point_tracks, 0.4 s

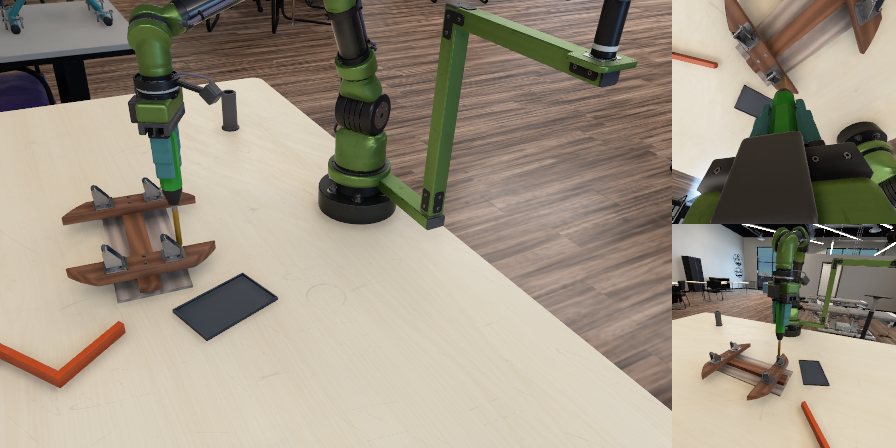R -276 -97 1003, -2 85 53, 3 -53 85, 33. Camera 674, 3 -84 -54
0: (158.3, 94.2, 0.939)
1: (163.5, 171.5, 0.980)
2: (172.0, 157.0, 1.025)

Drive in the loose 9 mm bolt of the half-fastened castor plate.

0: (159.1, 96.5, 0.941)
1: (166.6, 168.8, 0.996)
2: (169.7, 163.4, 1.013)
